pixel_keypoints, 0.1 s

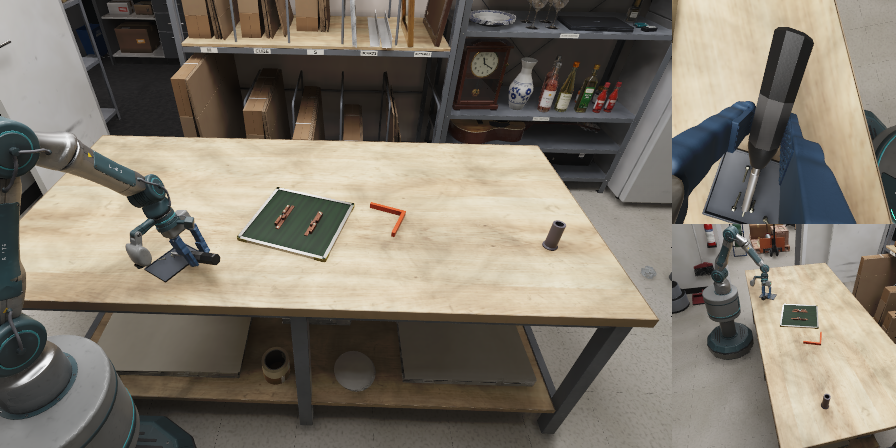R -417 109 1240, 36 79 49, -50 61 -62, 32. Base. Camera 926, 1 -77 -63

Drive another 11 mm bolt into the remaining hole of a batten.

R334505502359549493353556509 B500500500
